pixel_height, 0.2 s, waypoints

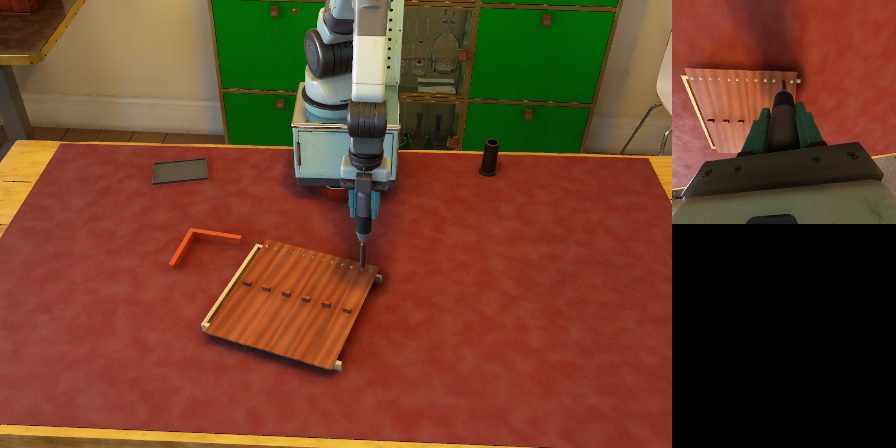R 54 930 1155, -1 100 -2, 99 0 -13, 34. Camera 1129, 0 64 77, 100 1 0

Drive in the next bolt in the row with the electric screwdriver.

R363210196500500500467
